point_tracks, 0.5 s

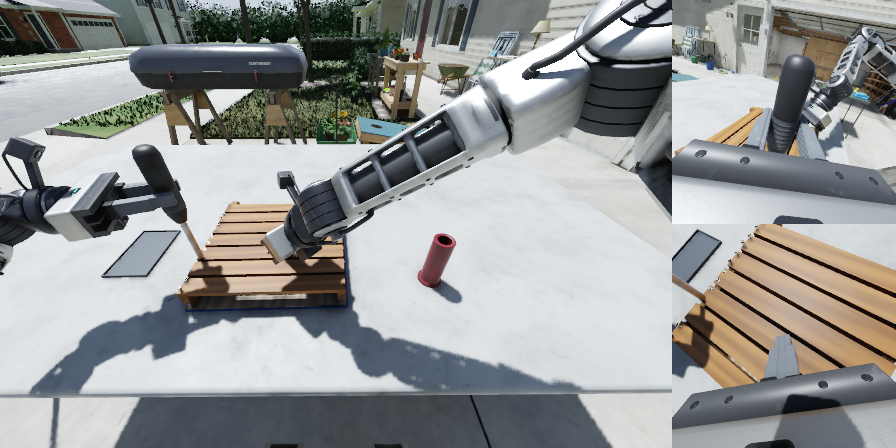R -109 46 468, -46 32 83, 69 -47 56, 0. L -271 -51 370, 94 -22 28, 35 60 -71, 34. Base. Head 0 40. Camera 404, 0 -77 -64
0: (301.7, 228.2, 0.368)
1: (278.0, 248.2, 0.463)
2: (286.0, 243.1, 0.474)
10: (74.6, 206.1, 0.336)
11: (164.7, 200.5, 0.351)
12: (170.3, 183.7, 0.389)
base: (0.000, 0.000, 0.000)
head: (0.001, 0.696)

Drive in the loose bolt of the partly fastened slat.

0: (301.5, 232.3, 0.376)
1: (278.8, 252.1, 0.470)
2: (286.7, 247.0, 0.482)
10: (72.1, 201.3, 0.333)
11: (163.6, 195.0, 0.351)
12: (168.8, 181.8, 0.383)
head: (0.003, 0.696)
